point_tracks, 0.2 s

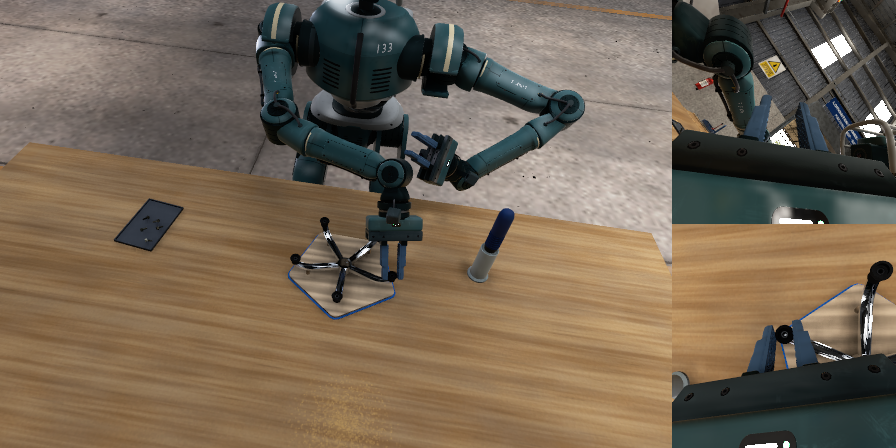R 119 104 929, -1 99 15, -100 1 -9, 22. L 172 -174 971, -69 -25 -68, 35 -94 -2, 32. Base. Camera 808, 6 -68 -73
0: (392.9, 215.8, 0.911)
1: (401.2, 272.2, 0.931)
2: (381.6, 272.5, 0.927)
10: (441.8, 162.6, 1.053)
11: (417.6, 132.8, 0.970)
12: (409.1, 155.0, 0.971)
base: (0.000, 0.000, 0.000)

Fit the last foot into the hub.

0: (392.1, 217.7, 0.914)
1: (402.8, 273.7, 0.936)
2: (377.9, 274.0, 0.931)
10: (441.8, 162.8, 1.052)
11: (417.6, 133.1, 0.970)
12: (409.1, 155.3, 0.971)
